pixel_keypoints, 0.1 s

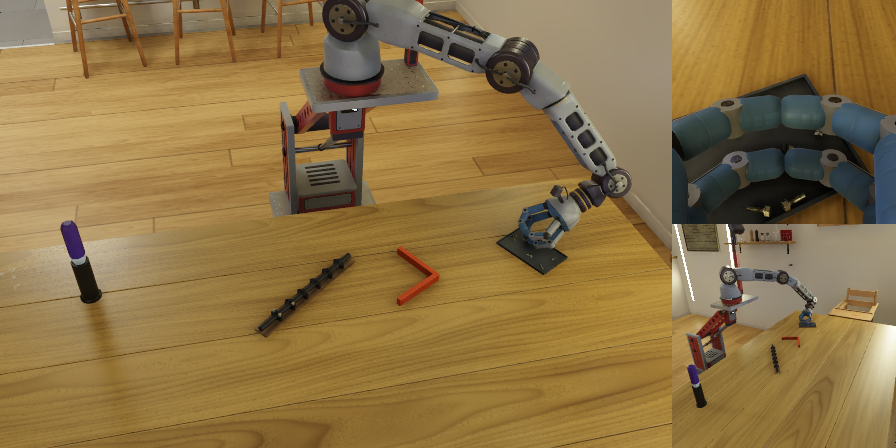R 473 32 1675, -82 56 15, -29 -62 73, 0, tips 18 -6 129, 18 5 129, -18 7 130, -18 -7 130. Base. Camera 1125, 1 -76 -64

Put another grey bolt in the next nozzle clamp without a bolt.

R726476498688521496682511499t500510493i500485489m500484489r500516489 B500500500
